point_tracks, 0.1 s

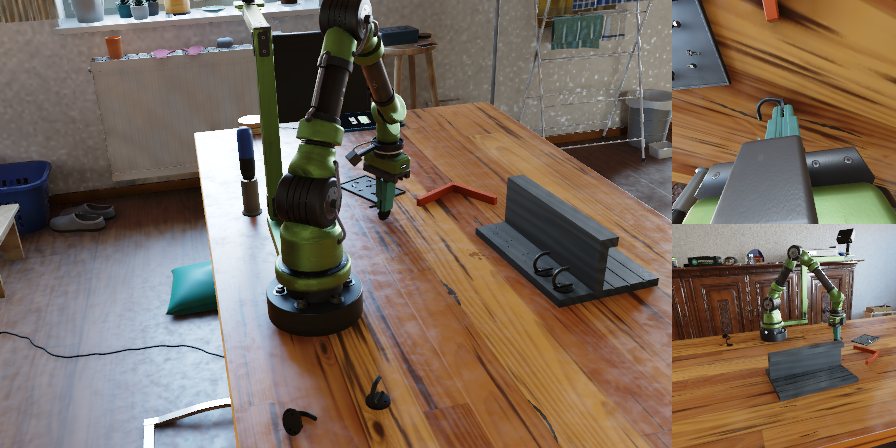R 109 -44 1564, 0 88 48, 68 35 -64, 3. Camera 1447, -4 -90 -44
0: (386.1, 153.1, 1.506)
1: (380.2, 201.3, 1.572)
2: (387.8, 204.8, 1.557)

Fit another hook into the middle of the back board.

0: (386.2, 154.0, 1.507)
1: (380.8, 202.4, 1.571)
2: (387.4, 205.5, 1.558)
